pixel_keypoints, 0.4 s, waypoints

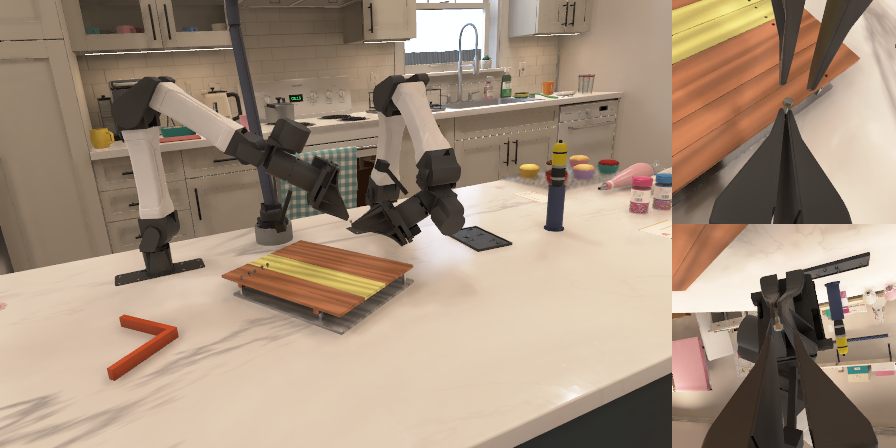R 16 -19 1031, 90 40 19, -7 -29 95, 14. L 46 0 1037, -84 53 10, -7 -30 95, 2. Camera 412, -7 -95 -30

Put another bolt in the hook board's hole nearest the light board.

R461455501511493501510486501 L565455500519497497520500503
